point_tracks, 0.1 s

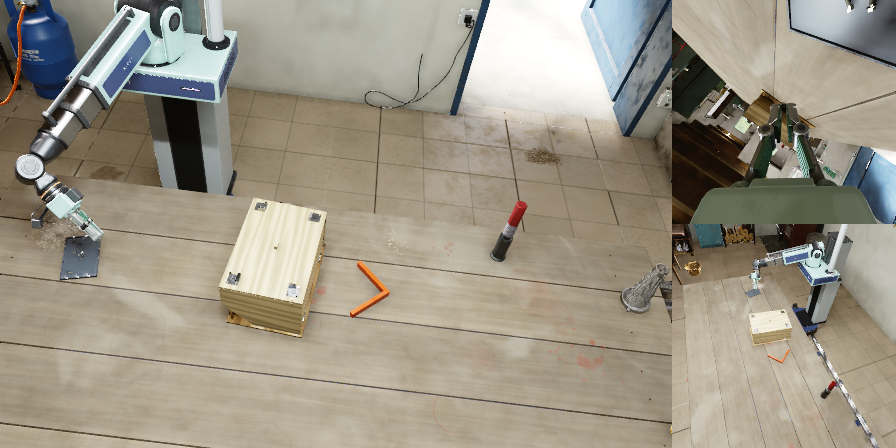R -642 26 1537, 64 72 25, -10 -25 96, 6. Base. Camera 1339, 8 -65 -75
0: (60.6, 199.7, 1.506)
1: (93.3, 234.0, 1.524)
2: (96.2, 231.4, 1.549)
base: (0.000, 0.000, 0.000)

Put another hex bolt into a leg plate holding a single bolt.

0: (75.6, 194.6, 1.493)
1: (110.6, 227.4, 1.524)
2: (110.3, 226.8, 1.542)
